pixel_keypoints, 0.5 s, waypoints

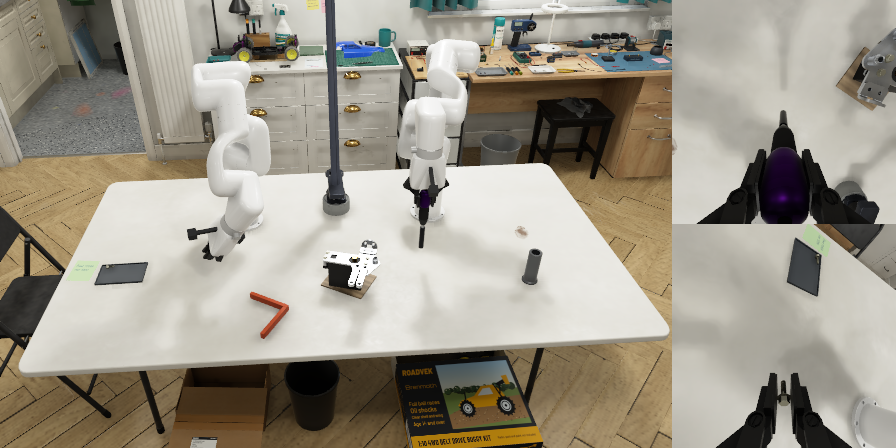R -377 82 1716, -56 52 65, -23 -85 47, 13. L 266 -77 1707, 2 82 57, -100 5 -4, 35. Camera 1938, -2 -82 -58

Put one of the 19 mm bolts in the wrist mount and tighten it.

R449498480437537487434529483 L590408500584460500590460499
